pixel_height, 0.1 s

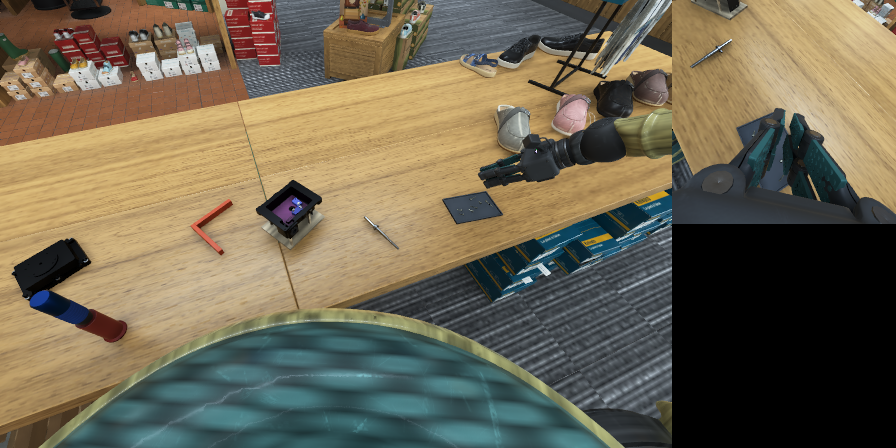R 409 524 539, -59 74 32, 48 0 88, 10. Base. Camera 653, 0 81 59, 100 0 0

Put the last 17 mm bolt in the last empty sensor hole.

R488177122
